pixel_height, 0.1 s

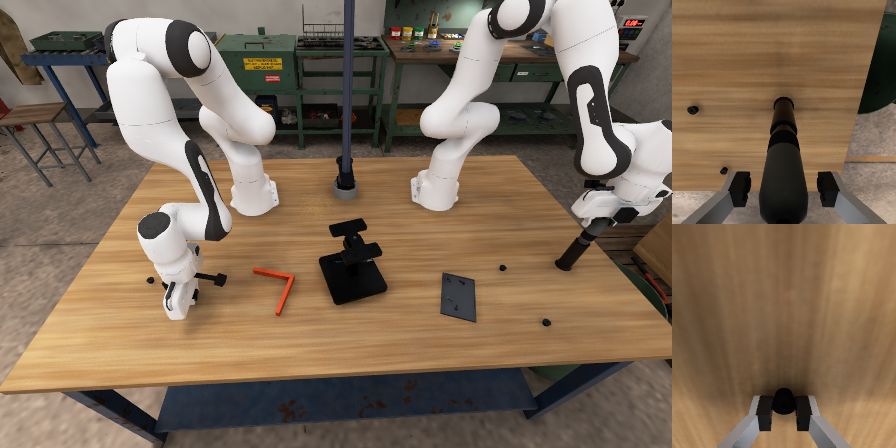R -397 751 486, 0 100 0, 6 0 -100, 19. L 753 576 622, 0 100 0, 100 0 6, 56. Camera 770, 1 69 72, 100 -1 0

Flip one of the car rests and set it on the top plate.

R192294023500501500496 L599221196500500500500
